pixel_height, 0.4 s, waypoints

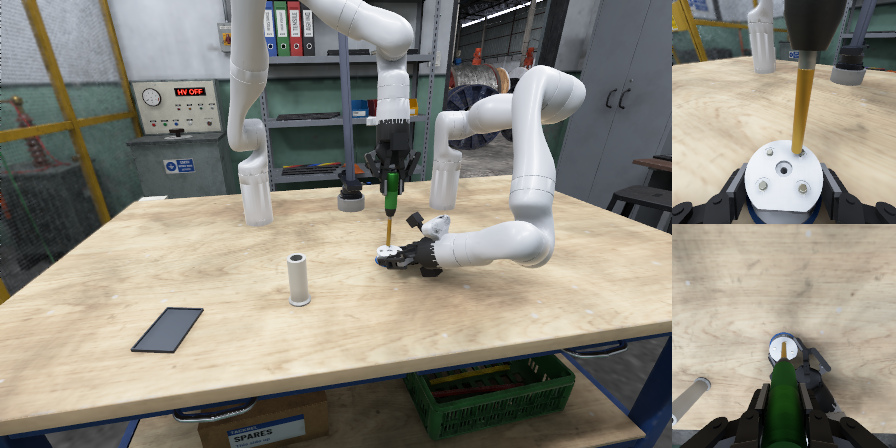R 129 219 723, 1 99 -15, 99 2 16, 29. L 134 398 696, -64 42 65, 71 0 70, 65. Camera 415, -1 40 92, 100 2 0

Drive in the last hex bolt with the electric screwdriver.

R391187188501500499471 L392255017500500500494
